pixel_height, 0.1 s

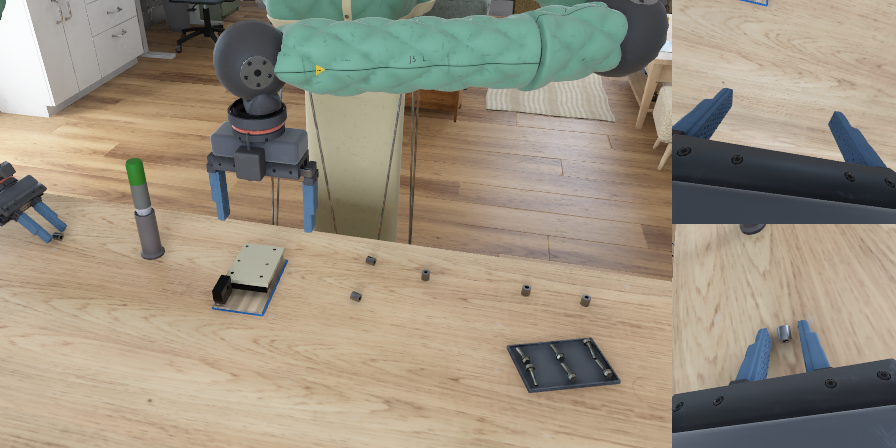R -593 700 1028, 72 64 -25, -33 0 -94, 32. L -94 427 663, 0 100 0, 97 0 -25, 110. Base. Camera 721, 0 55 83, 100 0 0

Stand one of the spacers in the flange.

R053231018500500500500 L265215293
